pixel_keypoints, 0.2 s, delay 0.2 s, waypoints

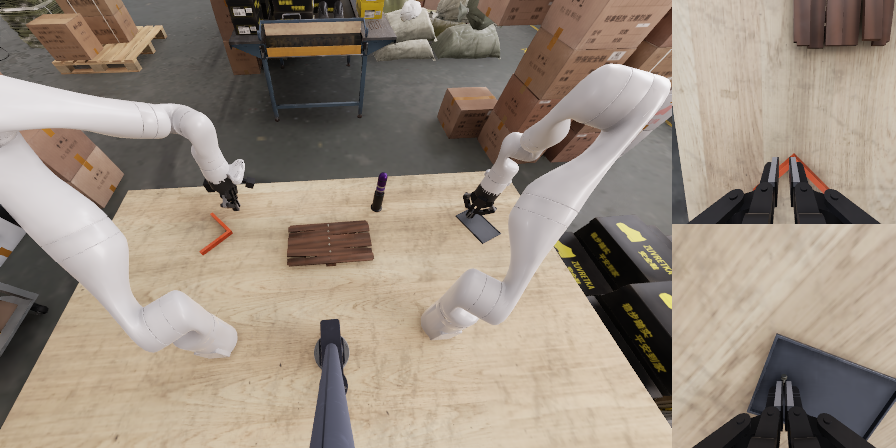R 541 -44 978, -5 60 80, 75 55 -37, 2. L -350 -70 849, 0 56 83, 8 83 -56, 11. Camera 814, 0 -56 -83

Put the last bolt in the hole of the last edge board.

R650450500633481499635483502 L385432500
